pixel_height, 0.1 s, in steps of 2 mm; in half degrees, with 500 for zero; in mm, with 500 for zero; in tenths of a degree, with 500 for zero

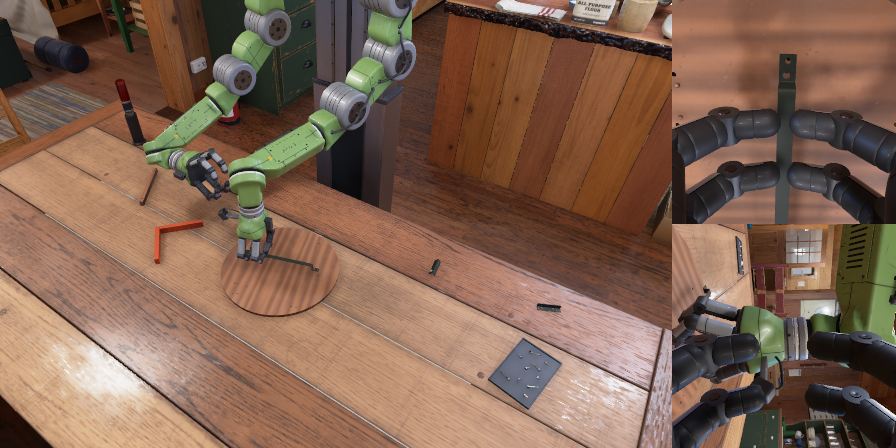R -294 763 995, 82 -1 -57, -1 -100 1, 26, tips 18 -21 131, 18 21 131, -18 21 131, -18 -20 131. L -207 910 873, -1 100 -2, 28 3 96, 4, tips 18 10 130, 18 -10 129, -18 -10 130, -18 10 129. Base. Camera 1710, 0 68 74, 100 0 0

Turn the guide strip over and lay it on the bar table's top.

R223181473500500500500t500500500i500499500m500500500r500500500 L259257394498500500497t500500499i500502498m500502499r500498499 B500500500
